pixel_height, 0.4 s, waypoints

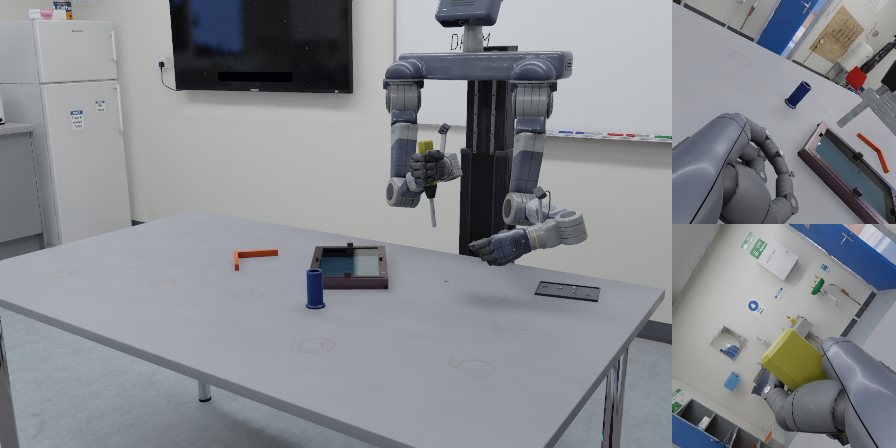R 234 263 1628, 24 -14 -96, -97 -6 -23, 0, tips 36 63 104, 20 35 71, 5 34 71, -9 29 68, -21 28 67. L 333 483 1667, -67 32 67, 69 -6 72, 0, tips 18 -40 106, 20 -53 107, 7 -45 63, -10 -43 56, -22 -42 51. Base. Camera 602, -1 24 97, 100 2 0

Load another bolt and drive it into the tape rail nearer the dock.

R436161339501500500500t498511493i502509482m499511484r498513483l498512477 L441242127533509543500t501496498i500505498m500500500r500500500l501501500 B500500500
